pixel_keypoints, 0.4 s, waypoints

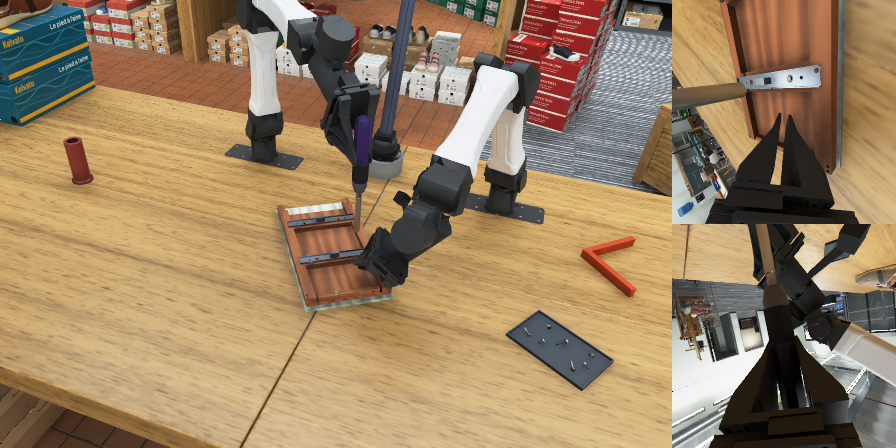R 43 -114 983, 40 82 -40, 89 -24 39, 27. L 46 72 1061, -69 53 50, 71 64 31, 9. Camera 725, 3 -81 -59

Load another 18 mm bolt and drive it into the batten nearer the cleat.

R497328478529398475545388473 L601499448562574440550558448
